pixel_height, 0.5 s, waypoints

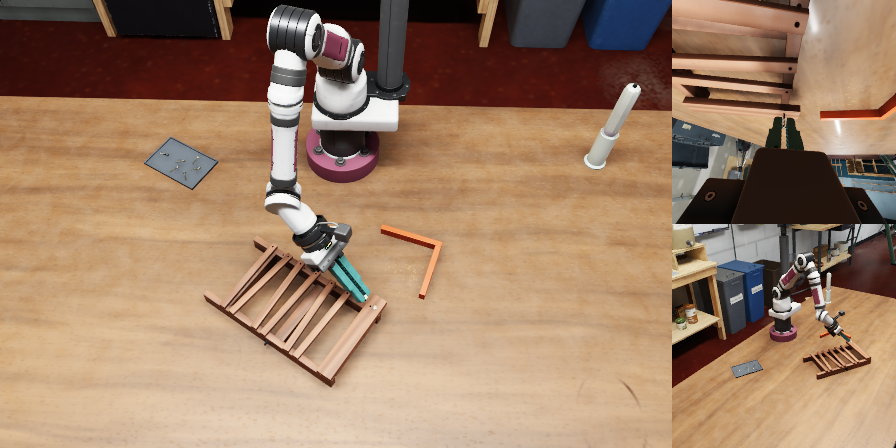R 21 1009 505, 55 74 -38, 58 0 82, 6. Camera 1084, -2 84 55, 100 3 0

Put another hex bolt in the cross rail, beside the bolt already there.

R365296074500500500498
